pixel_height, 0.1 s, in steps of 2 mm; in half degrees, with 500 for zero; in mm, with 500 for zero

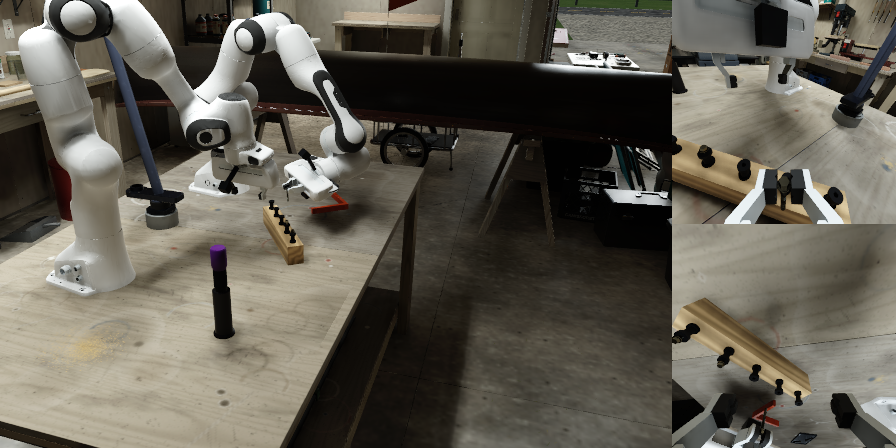R -239 574 1515, 8 98 16, -90 0 43, 80. L -133 604 1637, -84 19 -51, -54 -14 83, 11. Camera 1511, 1 40 92, 100 -2 0

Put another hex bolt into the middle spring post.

R247192468 L285191454489508502490
